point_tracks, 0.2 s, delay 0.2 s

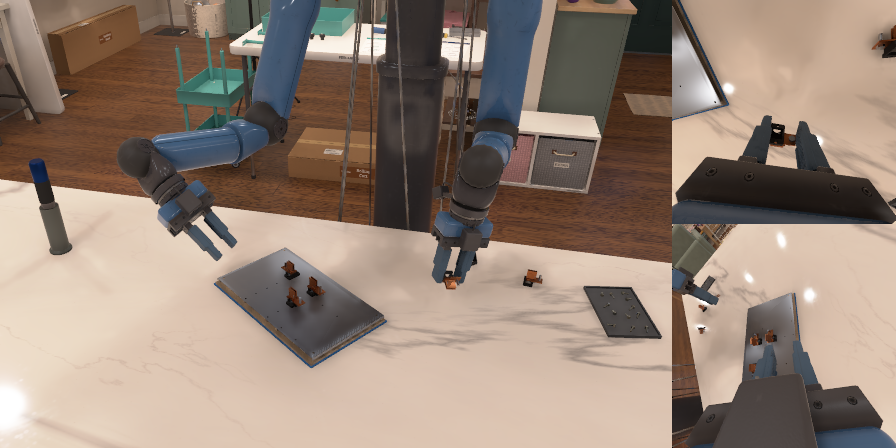R -206 42 1092, 68 73 1, -66 62 -42, 26. L 215 96 1140, -17 88 44, 96 4 29, 35. Camera 747, 0 -85 -52
0: (176.6, 198.0, 1.090)
1: (231.1, 238.1, 1.102)
2: (212.5, 254.3, 1.082)
10: (464.5, 217.6, 1.087)
11: (460.8, 273.6, 1.148)
12: (434.7, 273.3, 1.132)

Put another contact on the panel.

0: (206.8, 214.7, 1.022)
1: (269.9, 248.3, 1.043)
2: (253.0, 267.9, 1.048)
10: (466.1, 228.0, 1.054)
11: (435.8, 282.8, 1.100)
12: (426.3, 277.5, 1.101)
